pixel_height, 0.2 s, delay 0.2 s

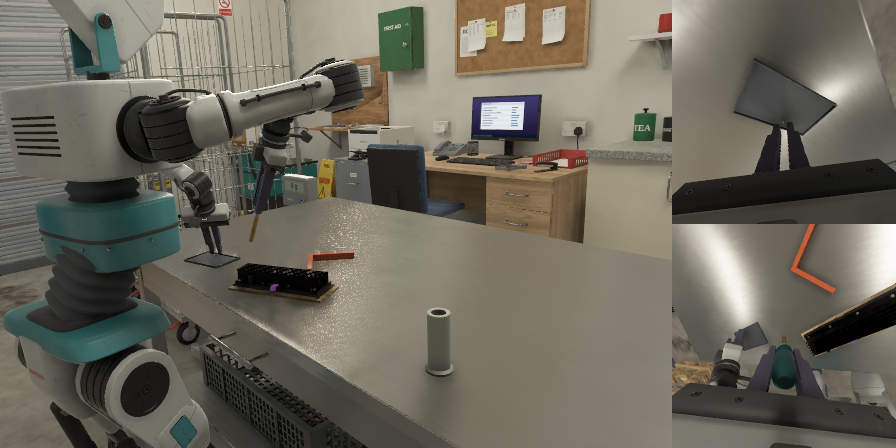R -217 266 1327, -33 91 24, 30 34 -89, 30. L -399 446 1531, -2 86 50, -100 0 -4, 12. Base. Camera 472, -1 25 97, 100 6 0

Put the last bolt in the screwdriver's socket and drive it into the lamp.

R259201207500500500470 L215249022 B500500500
